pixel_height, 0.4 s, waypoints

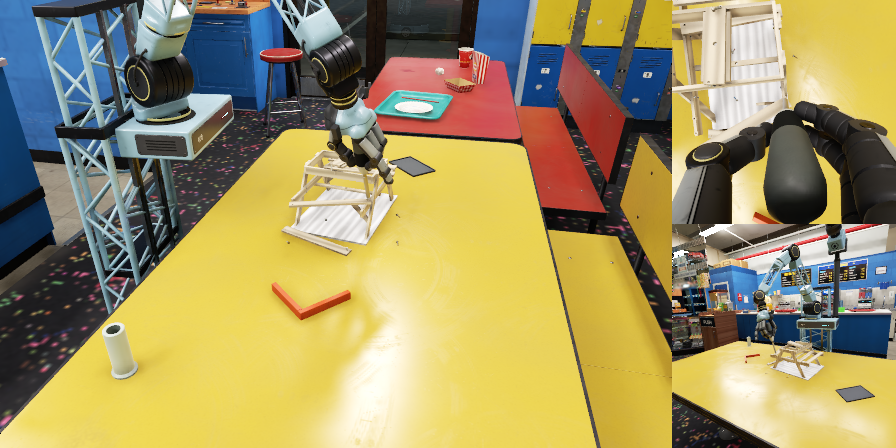R 50 491 1179, 19 93 31, 86 0 -52, 24, tips 0 -21 175, 30 20 177, 0 27 178, -30 95 176. Base. Camera 729, 0 49 87, 100 1 0

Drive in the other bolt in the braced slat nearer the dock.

R360142282471499517485t500523490i500481492m500478492 B500500500
